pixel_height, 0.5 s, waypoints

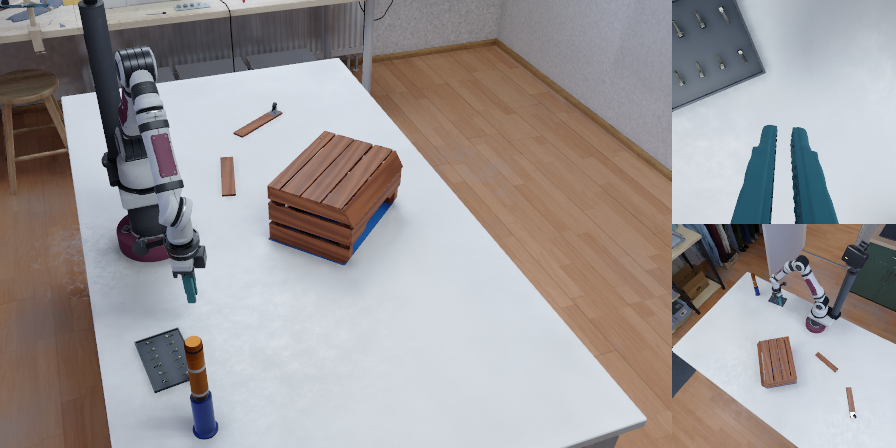R -283 1049 1120, 0 99 14, -2 -14 99, 11. Camera 1144, 1 61 79, 100 -2 0

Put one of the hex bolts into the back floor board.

R162324047499443501500
